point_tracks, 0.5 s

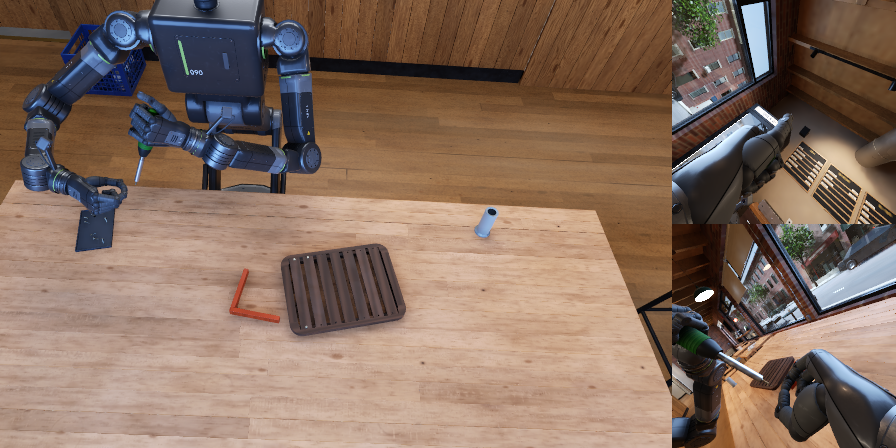R -517 -86 1160, 88 -11 46, 40 69 -60, 0, tips 18 42 106, 19 52 106, 7 45 63, -10 43 56, -22 42 51. L -457 -275 1038, -78 -62 0, 27 -34 90, 0, tips 65 -94 79, 21 -38 73, 5 -34 70, -11 -28 64, -28 -40 73. Base. Camera 1881, 6 -61 -79
0: (73.7, 192.4, 1.105)
1: (127.9, 186.0, 1.166)
2: (128.9, 191.1, 1.154)
3: (0.018, 0.042, 0.106)
4: (0.019, 0.052, 0.106)
5: (0.007, 0.045, 0.063)
6: (-0.010, 0.043, 0.056)
7: (-0.022, 0.042, 0.051)
10: (173.0, 133.8, 1.038)
11: (134.0, 99.9, 1.047)
12: (128.1, 100.8, 1.029)
13: (0.065, -0.094, 0.079)
14: (0.021, -0.038, 0.073)
15: (0.005, -0.034, 0.070)
16: (-0.011, -0.028, 0.064)
17: (-0.028, -0.040, 0.073)
base: (0.000, 0.000, 0.000)

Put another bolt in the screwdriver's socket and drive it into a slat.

0: (59.2, 199.8, 1.099)
1: (111.5, 195.2, 1.186)
2: (114.3, 199.5, 1.172)
3: (0.017, 0.034, 0.107)
4: (0.018, 0.060, 0.107)
5: (0.007, 0.044, 0.071)
6: (-0.010, 0.040, 0.066)
7: (-0.022, 0.040, 0.056)
10: (209.4, 156.3, 1.044)
11: (161.0, 129.9, 1.034)
12: (157.3, 132.3, 1.016)
13: (0.064, -0.095, 0.079)
14: (0.022, -0.040, 0.068)
15: (0.005, -0.037, 0.063)
16: (-0.011, -0.032, 0.059)
17: (-0.028, -0.040, 0.071)
